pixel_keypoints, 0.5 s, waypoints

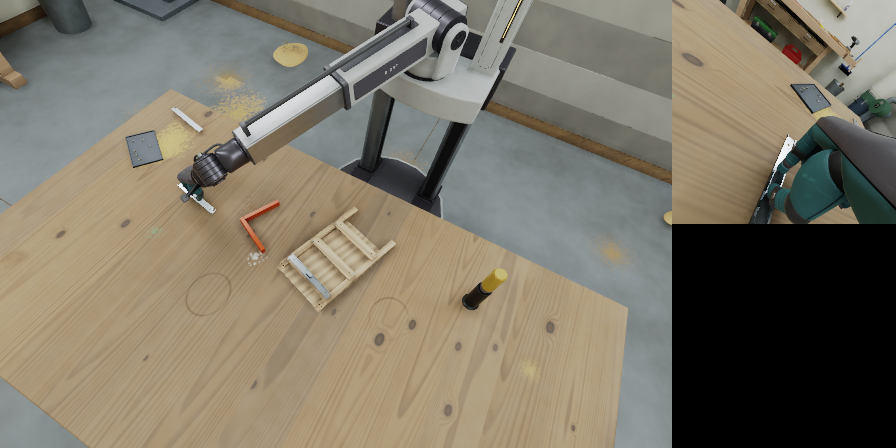R -440 -91 1123, -10 52 85, -77 -58 26, 0, tips 15 34 122, 16 61 122, 7 31 73, -8 28 66, -17 30 58. Base. Camera 943, 7 -54 -84

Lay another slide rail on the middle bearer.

R347412485359453487355448487t502513496i502489497m500501497r500500497l500500500 B500500500
